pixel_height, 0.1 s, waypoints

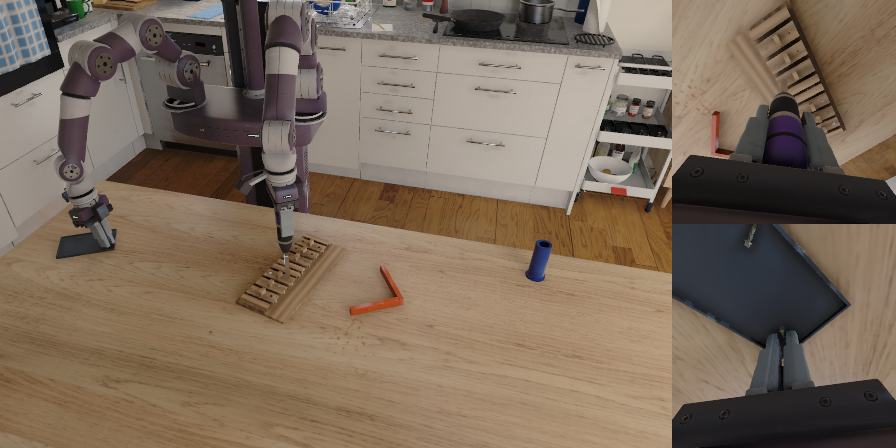R -632 857 1121, 19 98 -8, 38 0 92, 8. L -120 690 959, 0 100 0, -34 0 94, 35. Base. Camera 876, 0 58 81, 100 0 0

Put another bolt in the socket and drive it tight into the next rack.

R105240019500500500501 L284224188499501500491 B500500500
